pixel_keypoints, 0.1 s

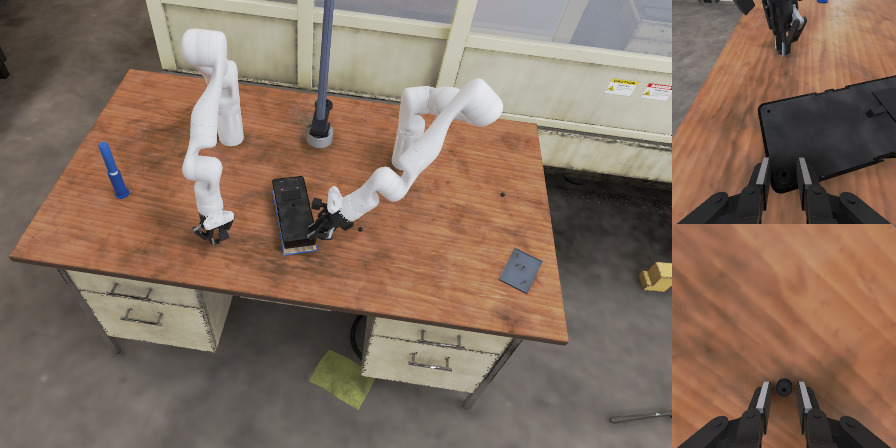R -382 39 1677, -6 61 79, -85 39 -36, 26. L -65 19 1630, -69 42 60, 5 -79 61, 26. Camera 2151, 5 -61 -79

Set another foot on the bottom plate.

R376481500385513498376519501
